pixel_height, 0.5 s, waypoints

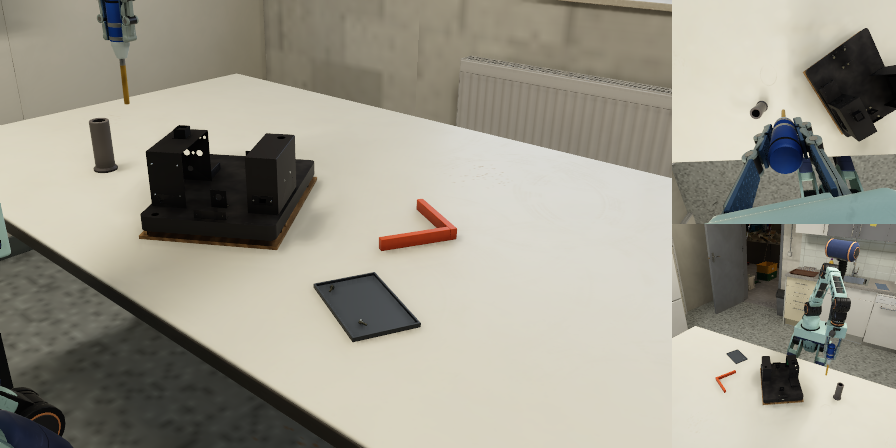R -395 224 1330, 0 100 0, 86 0 -51, 36. Base. Camera 514, 0 42 91, 100 0 0

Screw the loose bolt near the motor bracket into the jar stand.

R159033302500564500465 B500500500
